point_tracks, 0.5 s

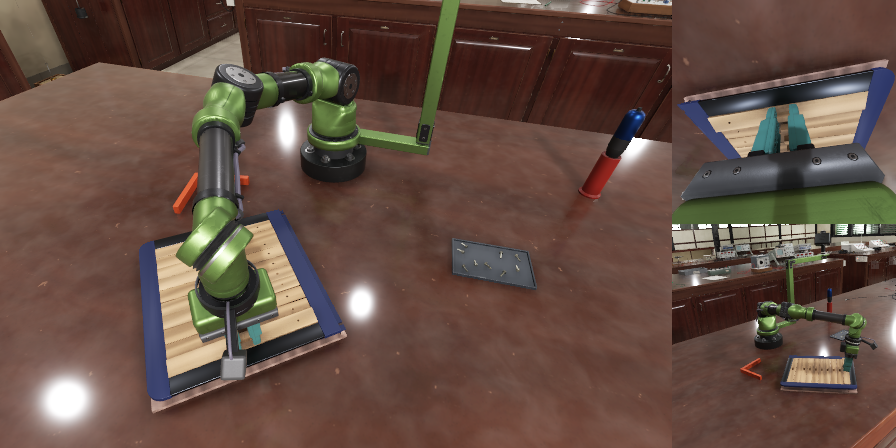R -131 160 516, -7 64 76, -91 27 -30, 17. Camera 508, 2 -75 -66
0: (230.7, 293.8, 0.424)
1: (256.3, 330.3, 0.522)
2: (230.9, 339.6, 0.511)

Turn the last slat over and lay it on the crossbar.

0: (230.5, 281.6, 0.442)
1: (251.4, 331.8, 0.525)
2: (237.6, 336.8, 0.519)
